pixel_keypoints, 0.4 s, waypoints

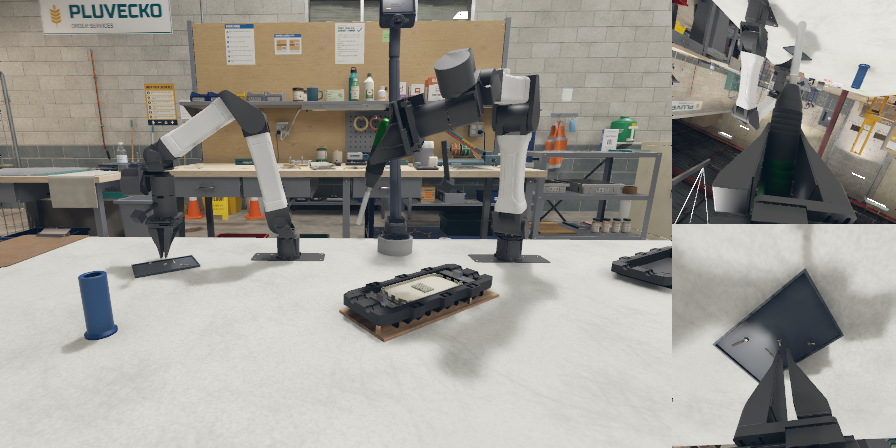R -441 75 930, -1 98 22, -99 2 -14, 8. L 83 -129 719, -90 19 39, -31 33 -89, 35. Camera 312, 0 -98 -22

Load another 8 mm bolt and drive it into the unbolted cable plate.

R326484504336552504324552504 L602376500539404507542399494
